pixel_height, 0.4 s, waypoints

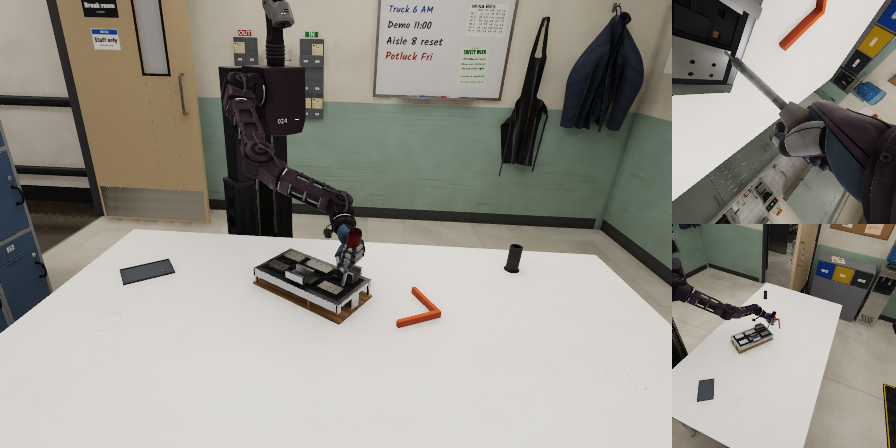R 22 501 864, -44 28 -85, 87 38 -33, 0, tips 30 53 87, 17 29 60, 5 27 60, -7 24 57, -18 24 54. Base. Camera 671, 1 41 91, 100 -2 0

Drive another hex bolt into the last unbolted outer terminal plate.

R340268169500500500500t498502499i502509484m500510489r498511489l500511485 B500500500
